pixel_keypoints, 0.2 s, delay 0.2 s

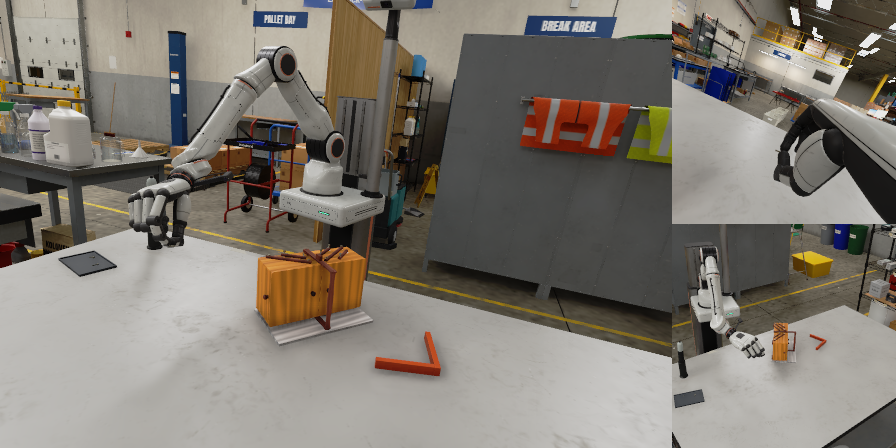R -373 52 841, 9 96 -27, -18 -25 -95, 0, tips 24 55 155, 26 76 157, 9 62 101, -14 58 90, -30 57 81. Base. Camera 503, 10 -95 -30

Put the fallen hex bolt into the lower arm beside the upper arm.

R313471508302548511292543506t500500500i500499499m500500500r500500500l500500500 B500500500
